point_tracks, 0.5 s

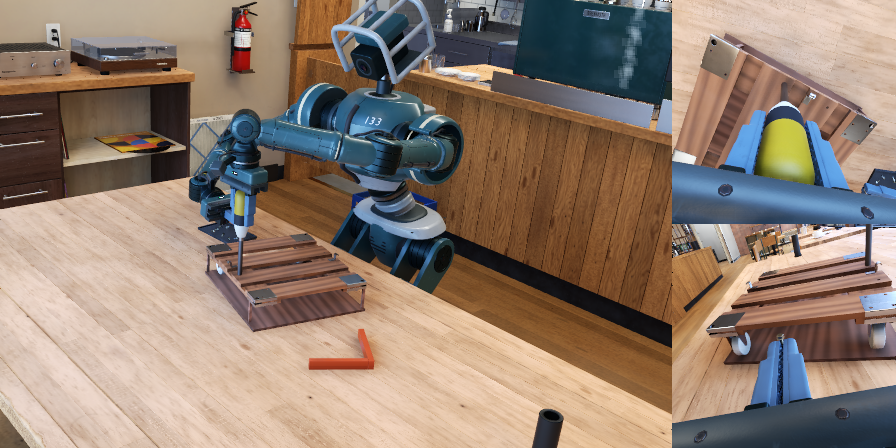R -245 -1 1937, 65 46 -60, -74 20 -65, 2. L -206 -14 1628, -8 93 36, -69 -31 66, 35. Base. Camera 803, 8 -93 -36
0: (216.6, 202.1, 2.009)
1: (245.3, 221.6, 1.944)
2: (238.5, 223.3, 1.930)
10: (243.3, 164.6, 1.585)
11: (234.1, 212.9, 1.646)
12: (249.3, 220.5, 1.609)
base: (0.000, 0.000, 0.000)

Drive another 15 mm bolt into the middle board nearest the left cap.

0: (216.5, 202.9, 2.008)
1: (245.0, 221.9, 1.941)
2: (238.8, 223.3, 1.928)
10: (243.4, 167.3, 1.587)
11: (238.9, 217.8, 1.637)
12: (244.4, 220.6, 1.624)
